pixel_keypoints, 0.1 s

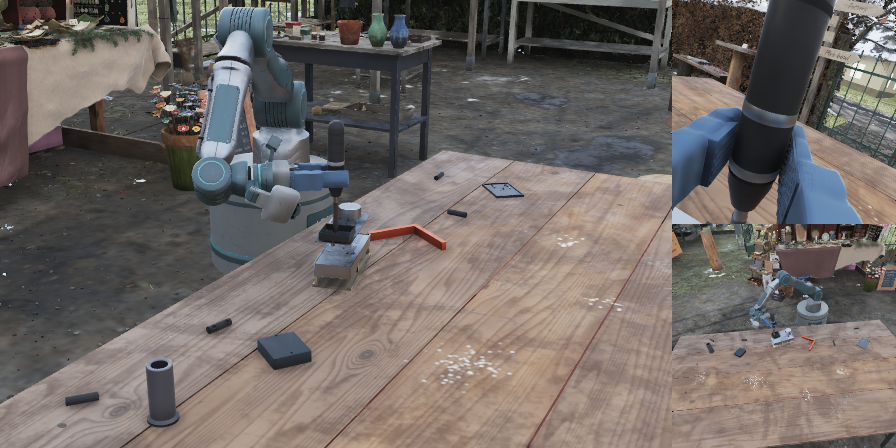R 12 -89 1613, 100 -3 9, 10 35 -93, 30. Base. Camera 703, 1 -94 -34

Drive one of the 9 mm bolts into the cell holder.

R443433500505429491505433509
